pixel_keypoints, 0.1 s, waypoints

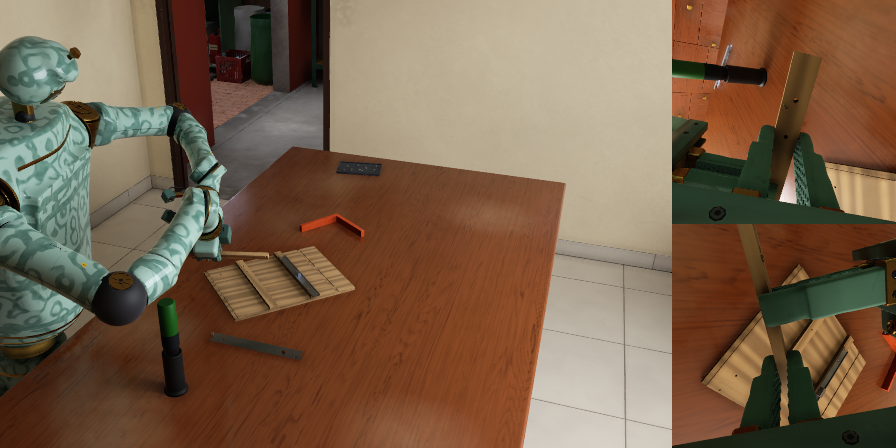R -270 66 1616, 2 47 88, 4 -88 47, 8. L -319 61 1629, -4 88 -48, 2 48 88, 18. Base. Camera 937, 1 -89 -45

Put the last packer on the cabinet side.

R371504499379555496382527502 L367469500361541495360535505
